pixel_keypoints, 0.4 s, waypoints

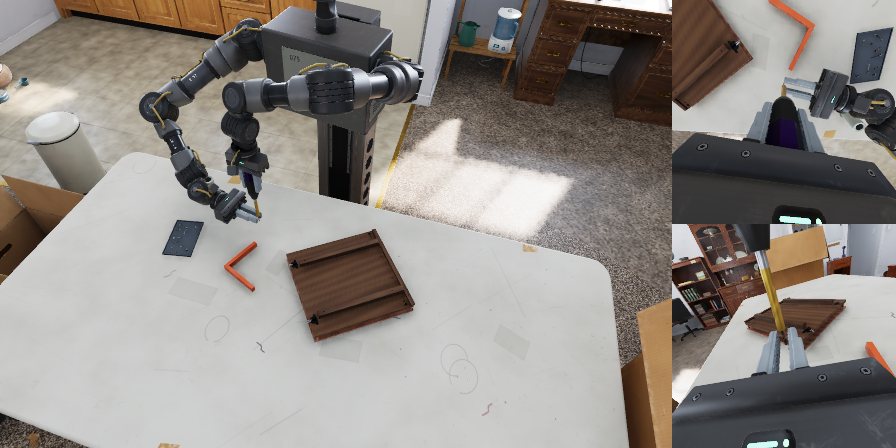R -252 -22 1377, 89 38 -24, -45 68 -58, 13. L -243 -112 1263, -1 65 76, -89 -35 29, 33. Base. Camera 1166, 1 -65 -76

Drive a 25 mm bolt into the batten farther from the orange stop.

R386465502422480504414493500 L409393499413439495418443503 B500500500
